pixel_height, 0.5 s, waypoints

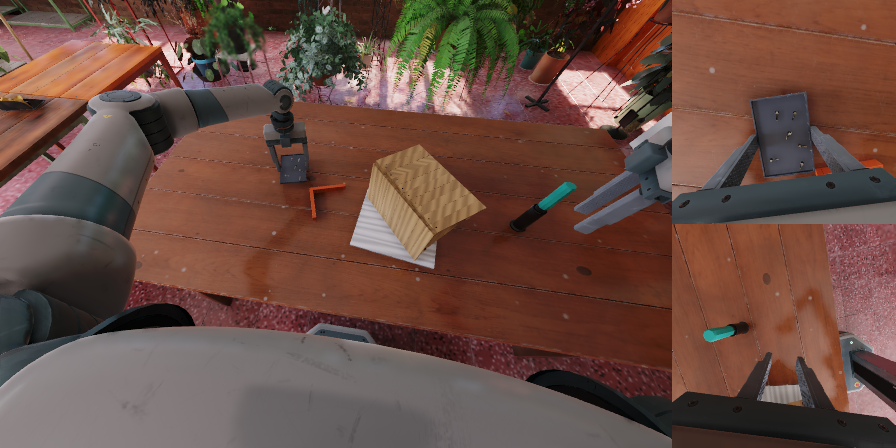R 512 384 254, 0 100 0, -50 0 -87, 44. L -163 602 630, 0 100 0, 99 0 12, 96. Base. Camera 642, 0 85 53, 100 0 0

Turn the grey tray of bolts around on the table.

R585217258 L288166042500417500490 B500500500
